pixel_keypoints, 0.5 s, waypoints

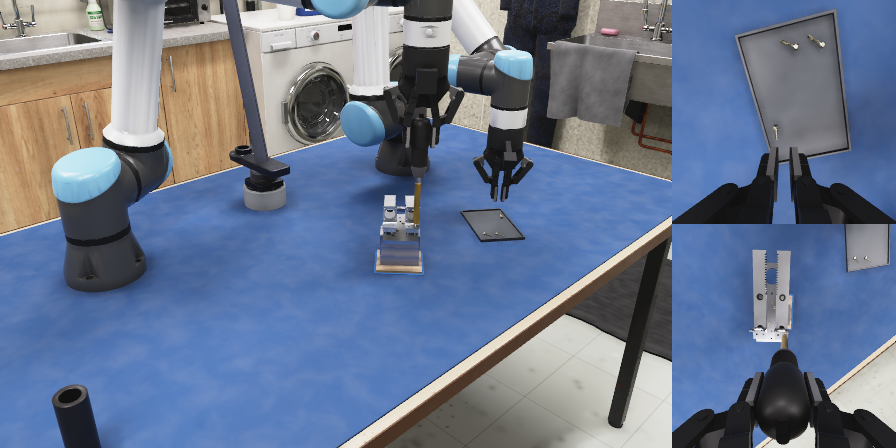R 145 -155 1036, 1 89 46, 100 2 -5, 35. L 363 -76 1346, 1 90 44, -99 -4 11, 10. Camera 592, -1 -90 -44

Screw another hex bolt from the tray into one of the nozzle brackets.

R587256498577362498589362500 L666370500655448501668448500
